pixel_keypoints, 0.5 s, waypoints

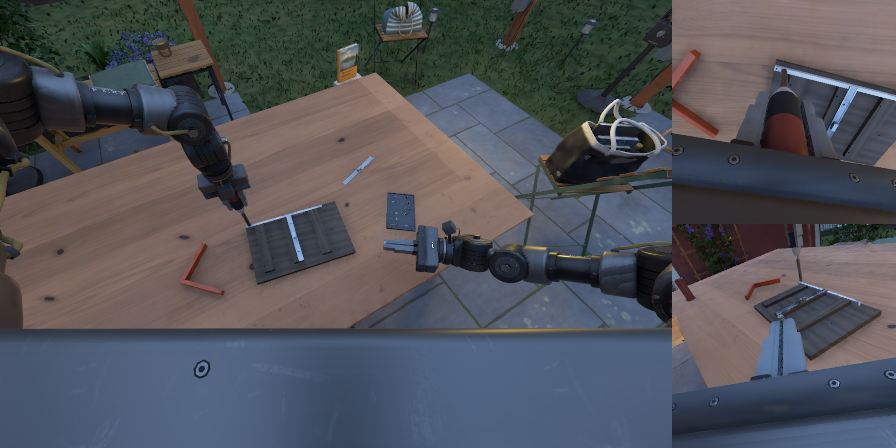R 137 55 675, -98 -9 19, 17 -85 49, 2. L -278 -58 726, 0 50 86, 94 -30 17, 32. Base. Head 0 60. Camera 751, 0 -50 -87

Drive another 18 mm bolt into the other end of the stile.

R599539502551535499551527494 L385427504406467501396471506 B500500500 E501500
